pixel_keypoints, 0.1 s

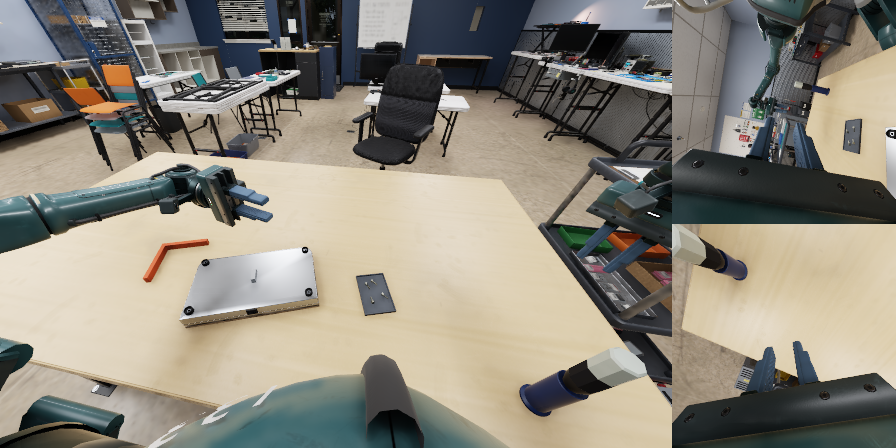R 454 59 386, 0 76 65, -50 -57 65, 26. L -136 -29 415, 91 27 -32, 1 76 65, 28. Base. Head 10 41. Camera 521, 0 -76 -65

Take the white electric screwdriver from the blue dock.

R826464502777563501744536501 L379453501429490501423459501 B500468501 E499500
